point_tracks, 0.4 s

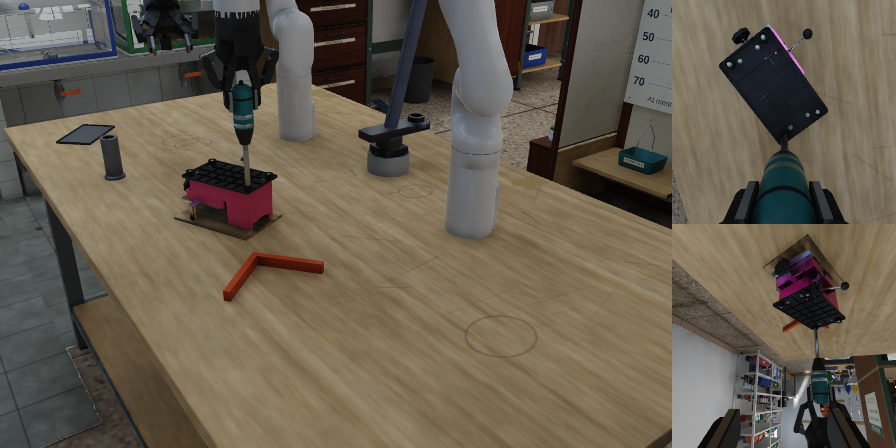R -342 -370 1327, 28 82 -50, 95 -15 29, 62. L -164 -223 1122, -1 89 46, 92 -17 34, 36. Camera 586, 0 -89 -46
0: (160.9, 6.2, 1.387)
1: (149.1, 45.3, 1.315)
2: (189.5, 42.5, 1.338)
10: (236.8, 24.9, 1.067)
11: (256.7, 94.0, 1.132)
12: (225.3, 97.3, 1.112)

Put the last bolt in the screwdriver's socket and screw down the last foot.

0: (160.9, 6.3, 1.387)
1: (149.1, 45.4, 1.315)
2: (189.6, 42.6, 1.338)
10: (237.1, 29.4, 1.071)
11: (254.3, 98.4, 1.133)
12: (228.4, 101.1, 1.117)
